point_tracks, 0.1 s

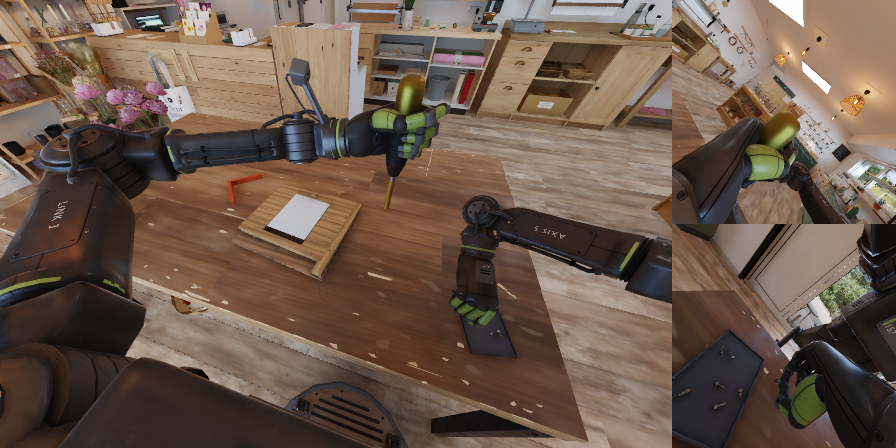R 272 196 493, -19 78 59, -7 59 -80, 0, tips 18 40 106, 19 52 107, 7 45 63, -10 43 56, -22 42 51. L 140 -117 297, 65 50 -58, -74 60 -31, 0, tips 37 -65 102, 20 -35 72, 5 -33 72, -9 -29 69, -20 -28 67. Base. Head 17 47. Camera 548, 0 -68 -73
0: (493.5, 278.1, 0.421)
1: (458.5, 309.1, 0.501)
2: (461.9, 317.6, 0.485)
3: (0.018, 0.040, 0.106)
4: (0.019, 0.052, 0.107)
5: (0.007, 0.045, 0.063)
6: (-0.010, 0.043, 0.056)
7: (-0.022, 0.042, 0.051)
10: (373.8, 114.0, 0.367)
11: (437.6, 137.7, 0.294)
12: (446.6, 130.4, 0.300)
13: (0.037, -0.065, 0.102)
14: (0.020, -0.035, 0.072)
15: (0.005, -0.033, 0.072)
16: (-0.009, -0.029, 0.069)
17: (-0.020, -0.028, 0.067)
base: (0.000, 0.000, 0.000)
head: (0.294, 0.816)

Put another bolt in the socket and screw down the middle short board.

0: (492.2, 271.6, 0.425)
1: (455.2, 305.6, 0.499)
2: (457.7, 313.3, 0.482)
3: (0.018, 0.042, 0.104)
4: (0.020, 0.049, 0.106)
7: (-0.021, 0.041, 0.051)
10: (387.3, 102.9, 0.327)
11: (455.5, 130.6, 0.249)
12: (468.0, 122.8, 0.254)
13: (0.033, -0.074, 0.097)
14: (0.021, -0.042, 0.053)
15: (0.005, -0.044, 0.053)
16: (-0.010, -0.042, 0.048)
17: (-0.022, -0.039, 0.048)
head: (0.292, 0.816)
